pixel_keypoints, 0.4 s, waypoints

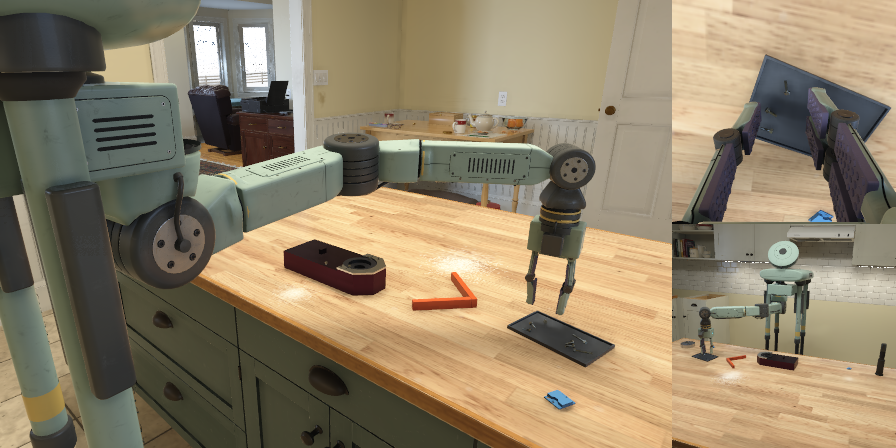R 389 135 848, 1 95 32, 84 17 -52, 40. Base. Camera 1222, -1 -95 -32

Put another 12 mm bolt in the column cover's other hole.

R719523502692608502727620501 B500500500
